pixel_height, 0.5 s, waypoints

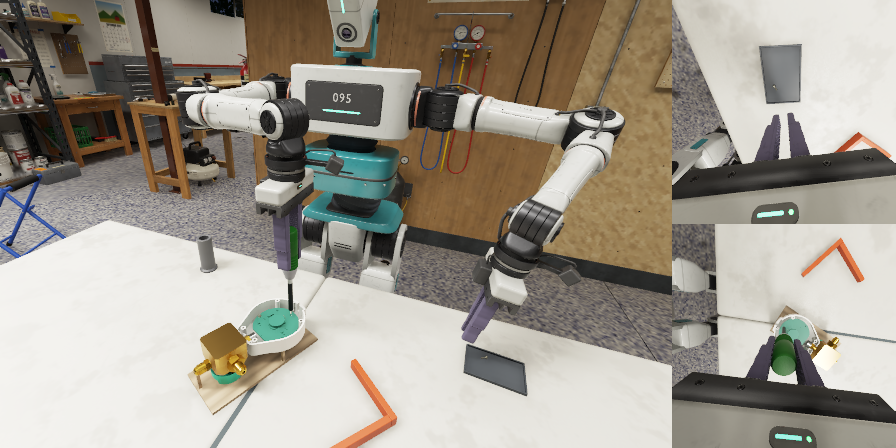R -76 339 512, 1 100 1, -34 1 -94, 33. L 290 466 460, -15 99 5, -33 0 -95, 14. Base. Camera 540, 2 45 89, 100 -4 0

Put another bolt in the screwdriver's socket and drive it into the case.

R289256202500500500467 L482339057498454482496 B500500500
